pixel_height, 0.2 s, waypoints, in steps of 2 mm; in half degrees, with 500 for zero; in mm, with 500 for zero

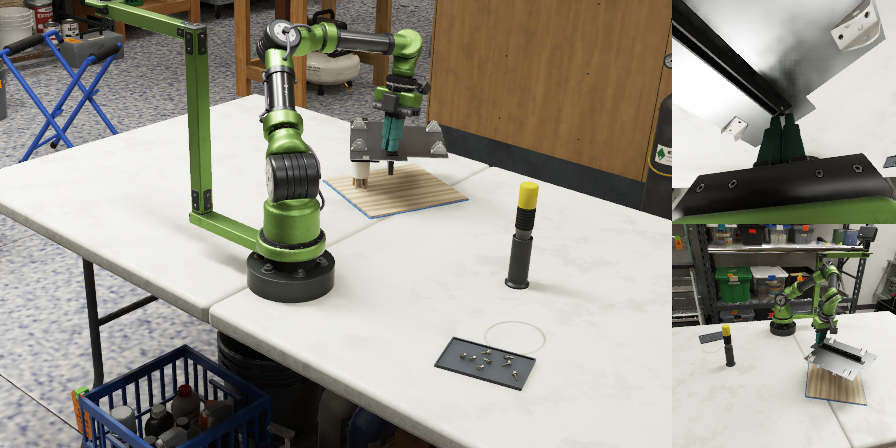R 140 704 1901, -13 97 -19, 84 1 -54, 6. Camera 1618, 1 43 90, 100 -3 0

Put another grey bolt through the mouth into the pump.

R389144457500500500504
